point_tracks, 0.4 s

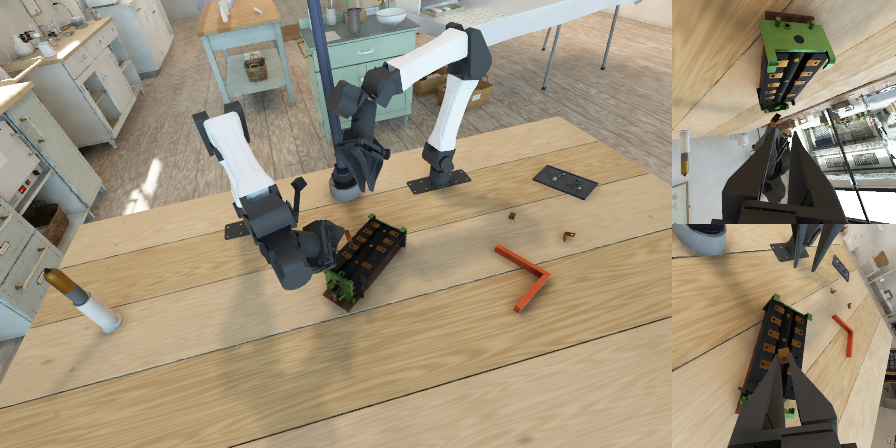R 6 16 736, 72 13 69, 68 -35 -64, 13. L 77 -90 789, -12 99 -11, 74 1 -68, 23. Camera 682, -11 -70 -70
0: (295.4, 223.3, 0.654)
1: (332.6, 232.5, 0.747)
2: (342.5, 227.5, 0.725)
10: (371.6, 139.1, 0.801)
11: (373.7, 185.7, 0.774)
12: (359.6, 186.8, 0.803)

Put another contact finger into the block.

0: (316.1, 212.0, 0.669)
1: (348.7, 213.9, 0.767)
2: (358.9, 212.8, 0.745)
10: (371.6, 139.0, 0.801)
11: (373.7, 185.6, 0.774)
12: (359.6, 186.7, 0.803)
